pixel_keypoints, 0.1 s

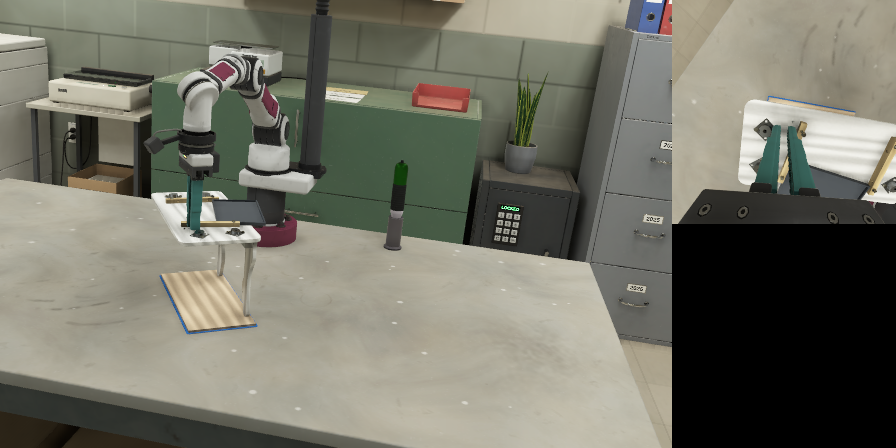R -268 -4 1382, -10 94 33, -47 -33 82, 9. Camera 669, 9 -94 -32

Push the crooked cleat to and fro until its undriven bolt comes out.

R360395497361492496355482499
